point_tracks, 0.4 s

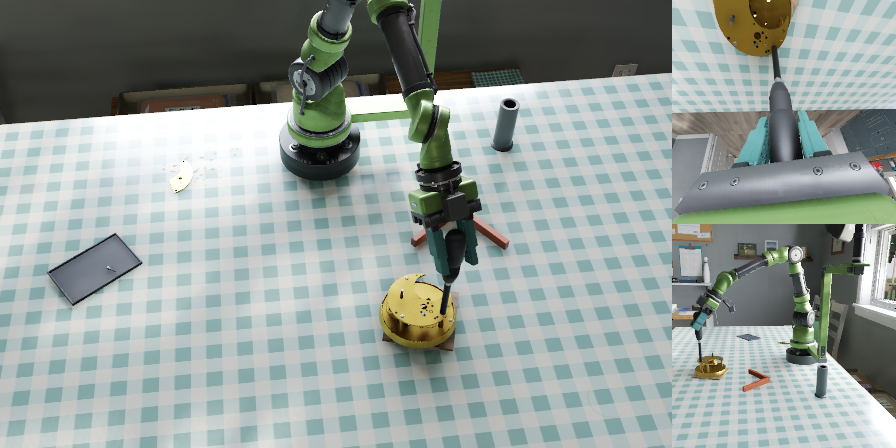R 186 57 1254, 23 93 28, 92 -30 25, 39. Camera 1974, 0 -65 -76
0: (440.6, 186.3, 1.220)
1: (438.2, 265.8, 1.246)
2: (472.1, 254.0, 1.261)

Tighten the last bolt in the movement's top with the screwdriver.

0: (440.2, 189.0, 1.224)
1: (440.7, 267.2, 1.252)
2: (468.8, 257.3, 1.264)
